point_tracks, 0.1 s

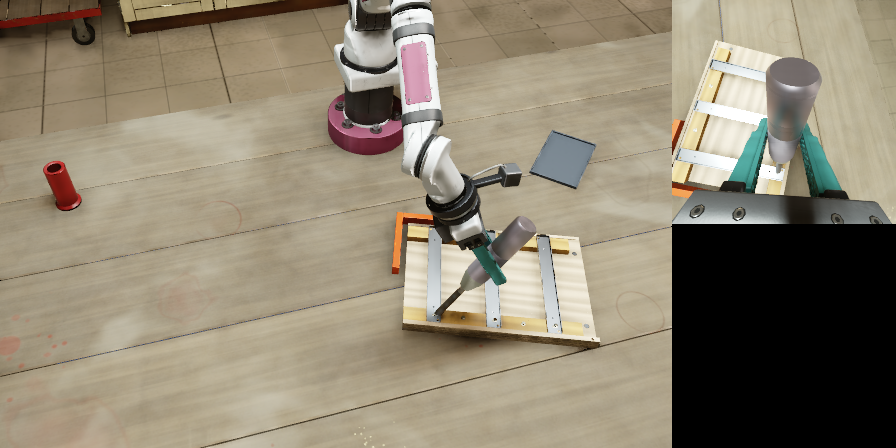R 238 62 979, 51 61 61, 2 70 -72, 36. Camera 1668, 0 -67 -74
0: (463.0, 215.0, 0.906)
1: (490.8, 250.9, 0.999)
2: (497.9, 278.6, 0.959)

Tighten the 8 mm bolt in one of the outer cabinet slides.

0: (462.3, 215.0, 0.906)
1: (492.3, 259.5, 0.987)
2: (494.9, 269.5, 0.972)
